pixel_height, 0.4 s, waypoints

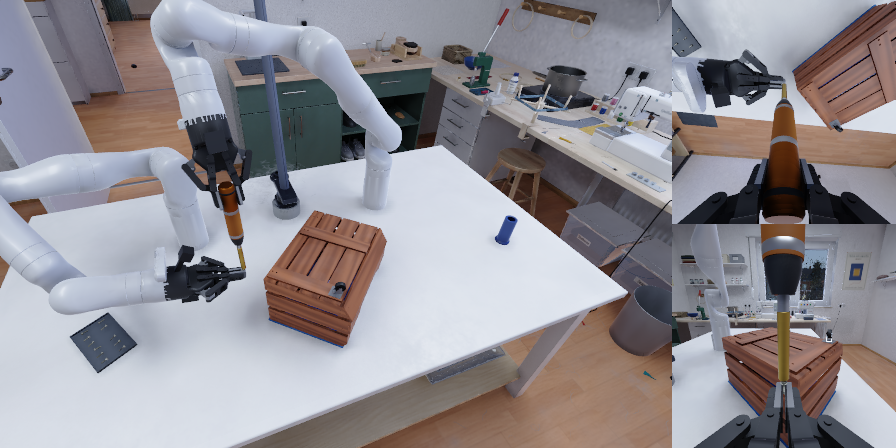R -222 625 554, 92 15 35, 36 0 -93, 2. L -201 404 562, 23 88 -41, 88 0 48, 31. Camera 807, 2 64 77, 100 -3 0

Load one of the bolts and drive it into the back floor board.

R234273182 L228198394500500500470
